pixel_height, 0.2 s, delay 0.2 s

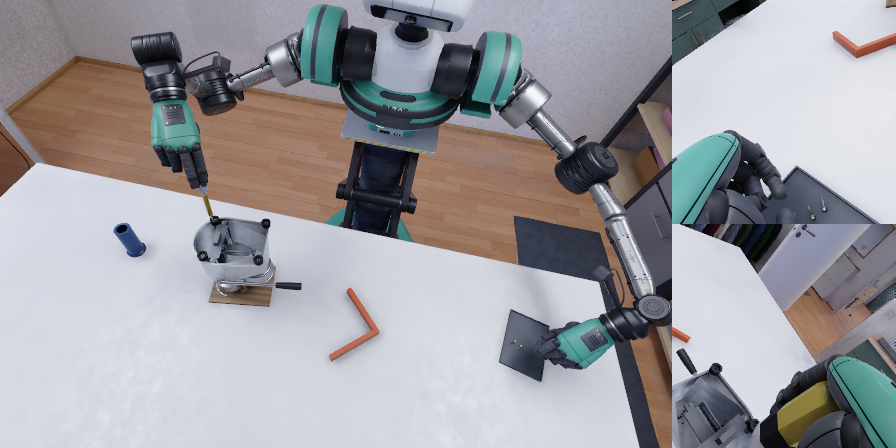R -236 509 488, 1 99 -17, 35 -16 -92, 26, tips 14 23 124, 23 65 126, 7 65 125, -10 44 56, -22 42 51. L 503 787 279, -21 95 25, 81 3 58, 1, tips 17 -35 107, 18 -59 108, 7 -43 74, -10 -40 66, -21 -39 60. Base. Camera 851, 4 80 60, 100 -5 0

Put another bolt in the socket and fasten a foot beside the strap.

R196174343500500500485t503528491i498484495m499488494r500500500l500500500 L551351038493509484499t500500500i500500500m500500500r500500499l500500500 B500500500
